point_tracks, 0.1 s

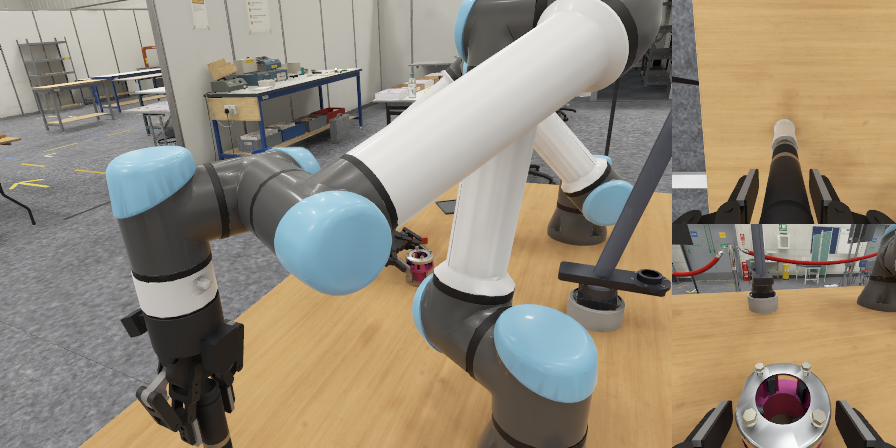R 197 90 1135, 70 56 -43, -67 33 -66, 85. L -146 212 523, 7 92 39, 49 -37 79, 46. Camera 586, -8 -92 -38
0: (378.7, 231.7, 1.187)
1: (426.5, 251.7, 1.170)
2: (402.6, 268.0, 1.100)
10: (185.5, 320.9, 0.476)
11: (226.1, 390.1, 0.549)
12: (185.2, 430.3, 0.497)

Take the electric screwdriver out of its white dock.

0: (378.7, 231.7, 1.187)
1: (422.1, 254.6, 1.157)
2: (407.3, 264.7, 1.114)
10: (185.6, 320.7, 0.476)
11: (215.3, 400.6, 0.534)
12: (197.7, 417.8, 0.512)
